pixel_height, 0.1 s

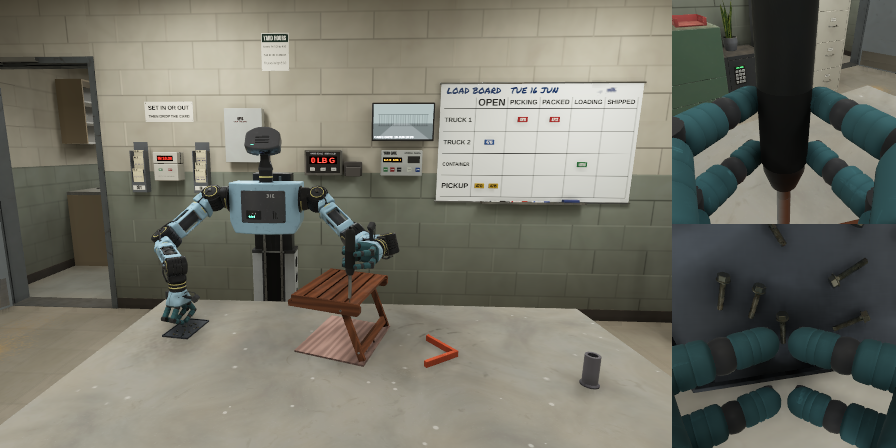R -561 618 1351, 0 100 0, -37 0 -93, 4, tips 19 -10 109, 19 10 109, -19 10 109, -19 -10 109. L 45 304 1109, -59 2 -81, -81 0 59, 22, tips 19 20 130, 19 -19 130, -19 -19 130, -19 20 130. Base. Camera 625, 0 18 98, 100 0 0

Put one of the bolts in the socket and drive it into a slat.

R179324007500500500499t500500500i500500500m500500500r500500500 L350259320500500500485t500478491i501536479m501537477r501463478 B500500500
